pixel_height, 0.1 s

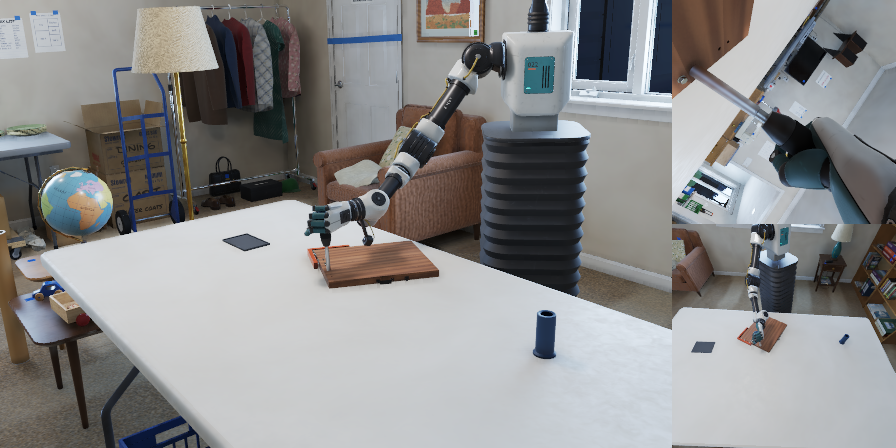R -116 537 1767, -99 6 14, -14 1 -99, 0, tips 35 65 102, 20 38 68, 6 37 67, -10 34 62, -23 34 57. Base. Camera 692, -1 29 96, 100 4 0

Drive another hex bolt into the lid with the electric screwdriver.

R297227148509501491500t499505497i501509489m500508490r500509489l499508494 B500500500
